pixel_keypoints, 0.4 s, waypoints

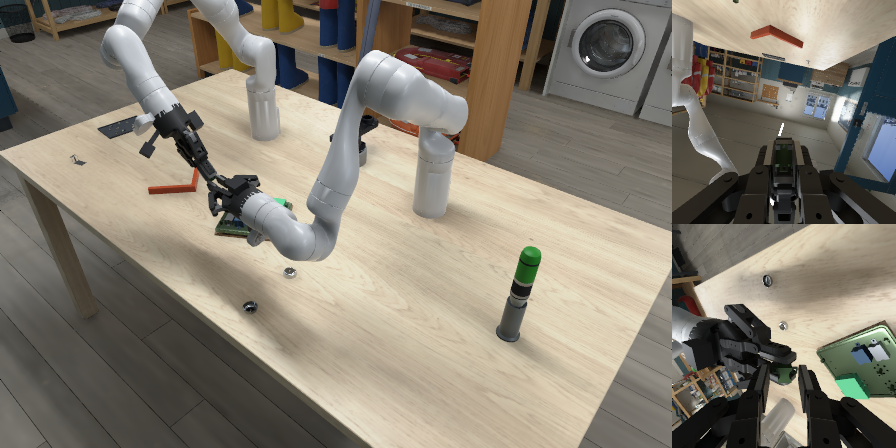R -292 -124 1157, 55 82 16, -42 10 90, 29. L -261 -87 1155, -67 -39 63, -71 57 -40, 16. Camera 831, 0 -80 -61

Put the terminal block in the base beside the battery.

R337348501371415512368417489 L413470500380444503386437497
